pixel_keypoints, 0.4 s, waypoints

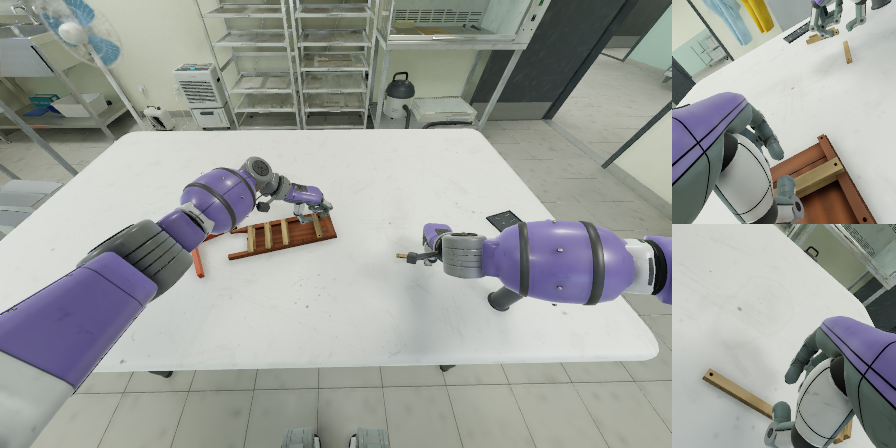R 243 76 609, 10 56 82, 16 -82 55, 11, tips 17 28 107, 17 66 108, 6 43 74, -10 40 66. L -57 -13 673, 19 65 73, -94 33 -5, 10, tips 18 -30 106, 18 -65 108, 6 -43 74, -10 -40 66. Base. Head 0 50. Camera 1307, 0 -64 -77

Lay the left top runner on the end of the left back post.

R601514556587560536585542546t500500499i500500500m500500500r500500499 L469446500477494500484491500t500500500i500501500m500500500r500500500 B500500500
